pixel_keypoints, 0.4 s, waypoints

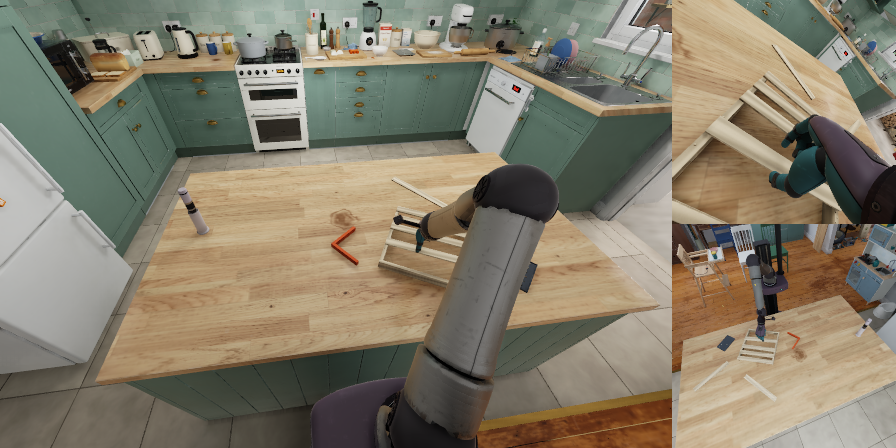R 301 71 945, 1 71 71, 35 -66 66, 26, tips 15 18 124, 15 75 126, 6 43 74, -10 40 66, -21 39 59. Base. Camera 790, 0 -71 -71

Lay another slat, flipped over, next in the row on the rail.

R599496491590541487591523495t500500500i500500500m500500500r500500500l500500500 B500500500
